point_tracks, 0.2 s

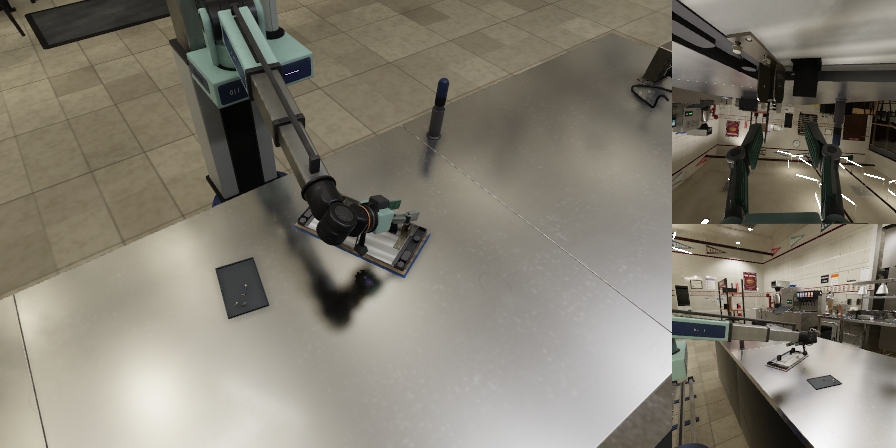R 170 -35 1097, 74 -16 65, -64 -47 61, 50. Base. Camera 1647, -1 -67 -74
0: (370.2, 215.9, 1.018)
1: (414.2, 215.3, 1.076)
2: (393.4, 202.4, 1.118)
base: (0.000, 0.000, 0.000)

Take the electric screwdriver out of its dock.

0: (385.0, 189.7, 1.036)
1: (421.4, 193.7, 1.111)
2: (398.5, 183.9, 1.149)
